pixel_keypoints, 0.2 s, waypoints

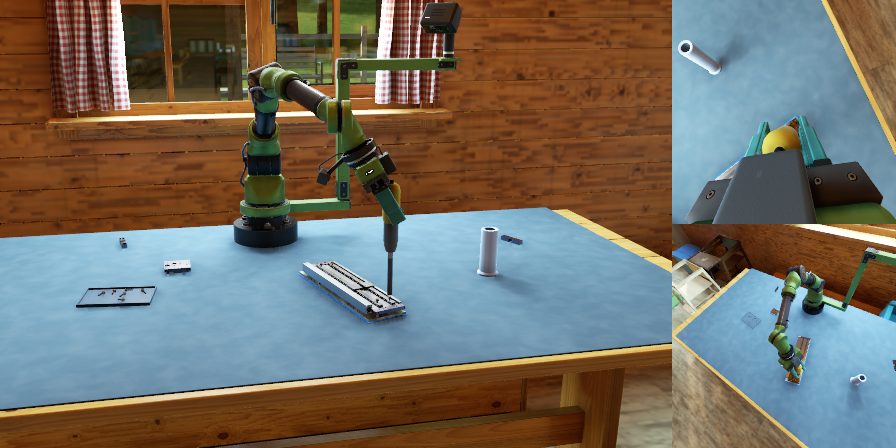R 116 -19 1404, 50 83 24, 0 27 -96, 39. Camera 570, 0 -96 -28

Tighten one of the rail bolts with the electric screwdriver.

R528409501557484489558489514
